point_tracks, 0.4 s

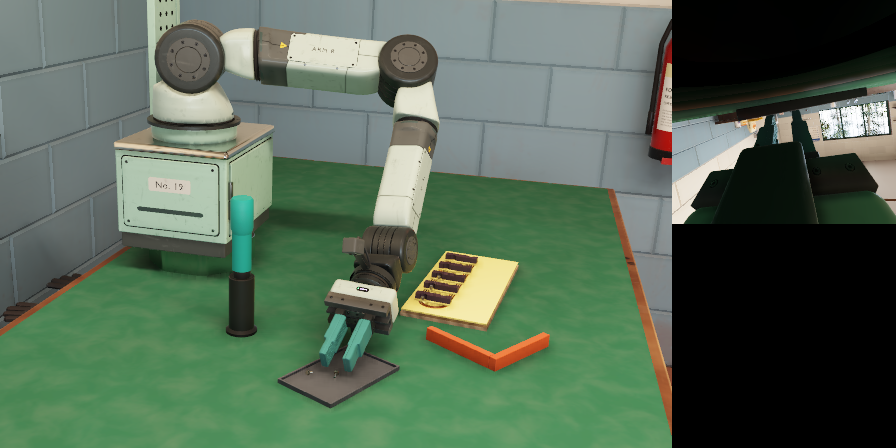R 3 182 1145, -36 64 -68, 92 15 -35, 24. Camera 552, 4 -95 -31
0: (366.3, 294.5, 1.226)
1: (322.6, 352.2, 1.152)
2: (351.9, 358.6, 1.137)

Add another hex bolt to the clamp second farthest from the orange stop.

0: (360.2, 298.0, 1.233)
1: (321.5, 356.5, 1.154)
2: (351.5, 362.1, 1.142)
